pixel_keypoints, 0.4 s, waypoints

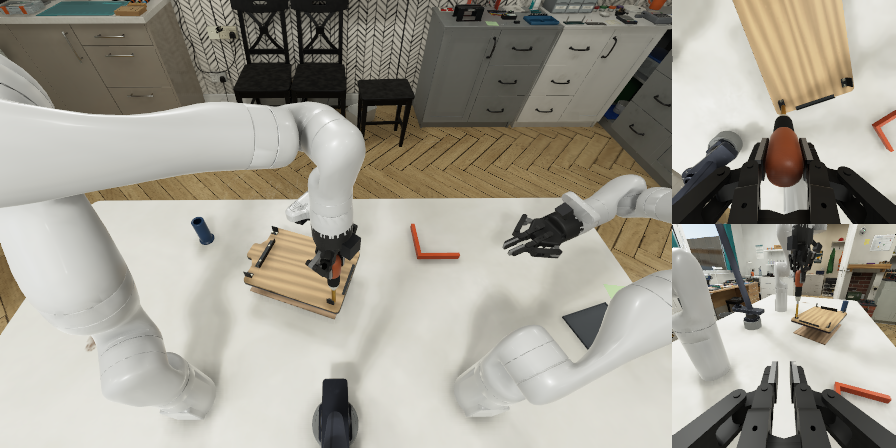R 442 54 748, -92 40 -2, -33 -73 59, 13. L -5 84 642, 2 64 77, 62 -61 49, 34. Camera 1581, 0 -63 -77

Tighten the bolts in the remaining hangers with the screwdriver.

R721502500682539500673524500 L495507505499555492494564518
